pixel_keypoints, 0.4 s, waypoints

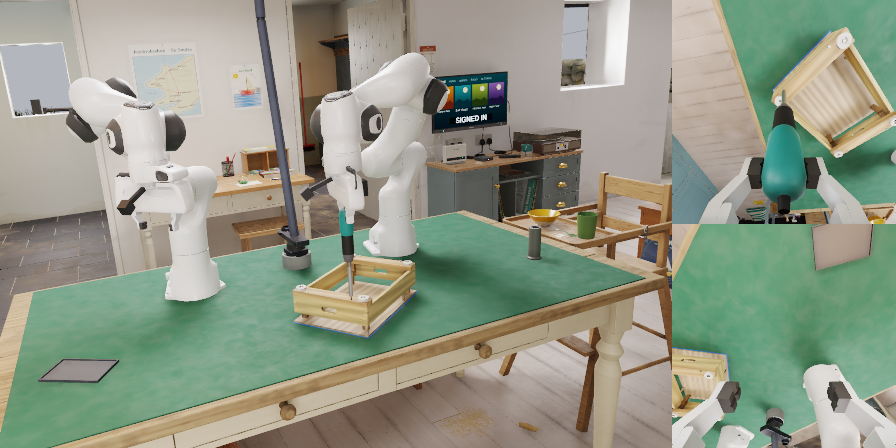R -422 2 1325, 6 96 27, -93 -4 36, 78. L 25 -20 1333, 7 96 27, -25 -25 94, 35. Camera 650, -6 -96 -27

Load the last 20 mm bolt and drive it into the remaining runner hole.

R315426500 L506416501508487498513493504
